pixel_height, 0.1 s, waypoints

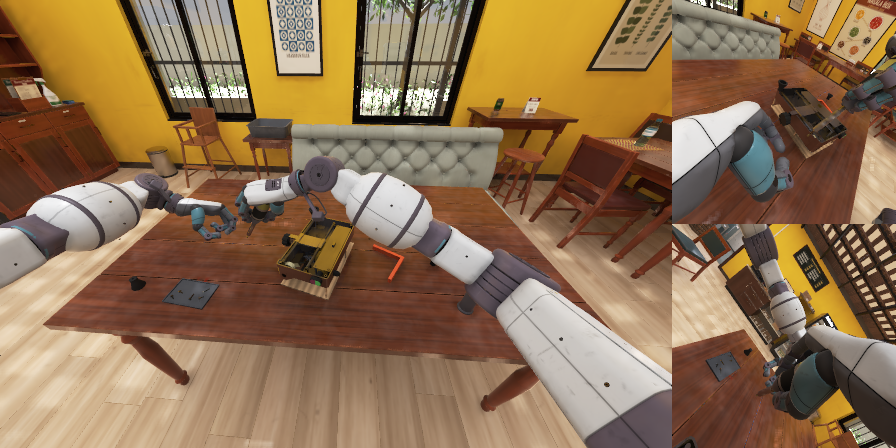R -228 376 517, -46 83 32, -89 -41 -20, 22, tips 21 31 152, 34 75 154, 8 73 154. L -368 487 555, 51 65 -56, -63 -15 -76, 2, tips 24 -42 134, 27 -74 136, 9 -54 92. Base. Head 0 38. Camera 663, 0 62 79, 100 0 0

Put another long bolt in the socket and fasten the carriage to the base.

R260217282492505484486t501521494i499488496m501494497 L221239168503519503501t500500500i500500500m499500500 B500500500 E499501
